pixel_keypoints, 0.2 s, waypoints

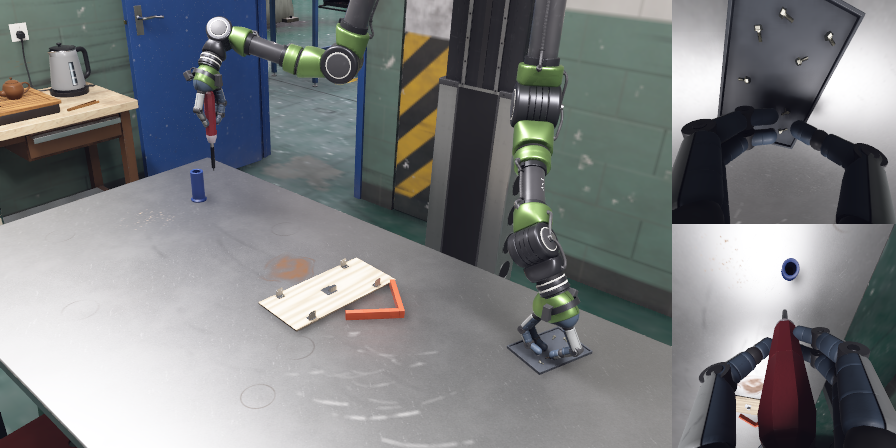R -353 -292 1770, -3 89 45, 47 -39 79, 19, tips 0 -18 145, 12 18 146, -12 18 146. L 427 267 1283, -3 91 42, 68 33 -66, 12, tips 0 15 129, 12 -14 131, -12 -14 130. Base. Camera 836, 2 -89 -46

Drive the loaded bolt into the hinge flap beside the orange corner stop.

R386290478387356481392353476t500518493i500482492m500484494 L718619500714699502702690498t500500500i500500499m500500500 B500500500
